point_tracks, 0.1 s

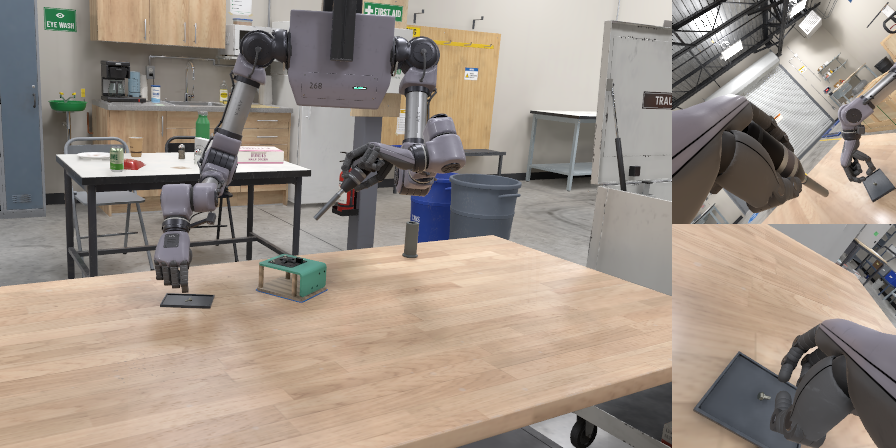R -352 156 1563, 3 97 25, 6 25 -97, 2, tips 15 34 109, 22 59 110, 5 43 74, -11 40 66, -27 38 59. L 40 -99 1521, -72 69 -2, 67 71 19, 25, tips 15 -28 124, 22 -68 125, 5 -68 125, -12 -43 56, -28 -40 51. Base. Camera 560, 6 -97 -23
0: (178.0, 240.4, 1.533)
1: (183.5, 288.7, 1.573)
2: (182.1, 291.9, 1.552)
3: (0.015, 0.034, 0.109)
4: (0.022, 0.059, 0.110)
5: (0.005, 0.043, 0.074)
6: (-0.011, 0.040, 0.066)
7: (-0.027, 0.038, 0.059)
10: (391.0, 142.6, 1.524)
11: (359.2, 186.4, 1.525)
12: (345.9, 172.0, 1.517)
13: (0.015, -0.028, 0.124)
14: (0.022, -0.068, 0.125)
15: (0.005, -0.068, 0.125)
16: (-0.012, -0.043, 0.056)
17: (-0.028, -0.040, 0.051)
base: (0.000, 0.000, 0.000)

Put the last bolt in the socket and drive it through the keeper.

0: (179.0, 243.8, 1.536)
1: (184.7, 291.6, 1.577)
2: (183.3, 295.0, 1.556)
5: (0.005, 0.044, 0.075)
6: (-0.011, 0.040, 0.067)
10: (391.1, 142.2, 1.524)
11: (357.1, 183.7, 1.524)
12: (348.3, 174.1, 1.518)
13: (0.018, -0.058, 0.112)
14: (0.021, -0.053, 0.120)
15: (0.004, -0.053, 0.119)
16: (-0.012, -0.042, 0.056)
17: (-0.027, -0.039, 0.051)
